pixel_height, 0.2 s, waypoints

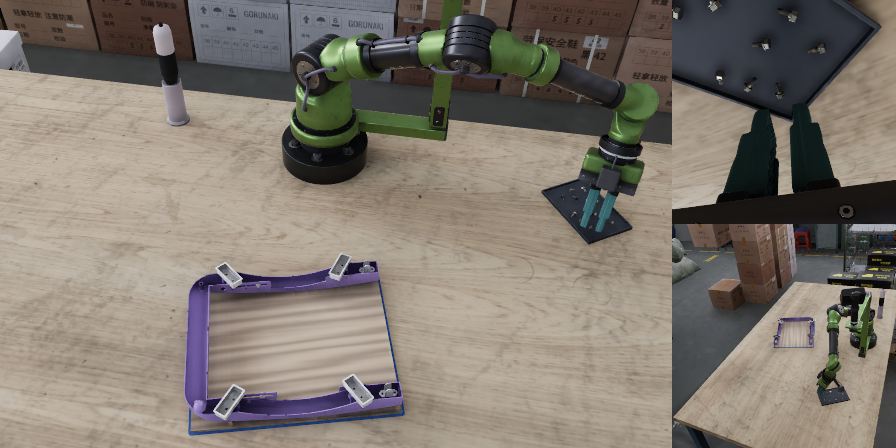R 457 926 921, -15 94 -30, 89 0 -45, 15. Camera 961, 0 71 70, 100 0 0

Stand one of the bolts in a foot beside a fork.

R592220034498500500503
